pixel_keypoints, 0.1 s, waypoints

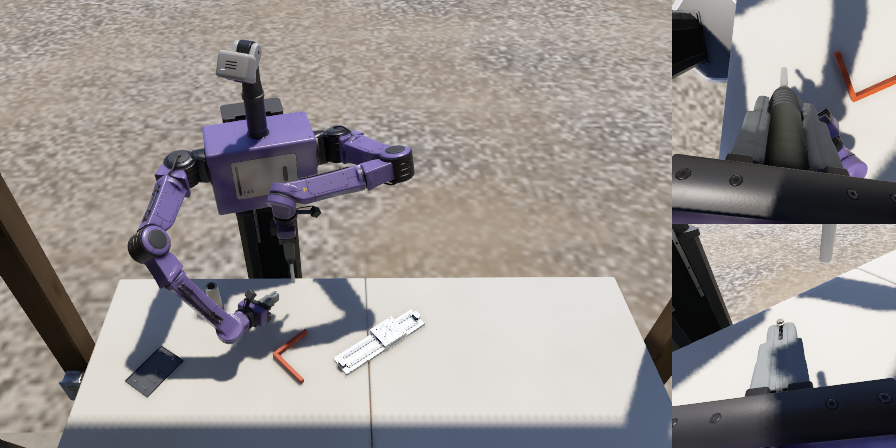R -198 235 1791, 54 -35 77, 84 27 -47, 2. L -139 76 1667, 2 71 70, 8 70 -71, 29. Base. Camera 1486, -2 -72 -70

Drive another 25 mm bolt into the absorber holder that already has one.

R423630510446599505449601507 L440494504444541510444533498 B500500501
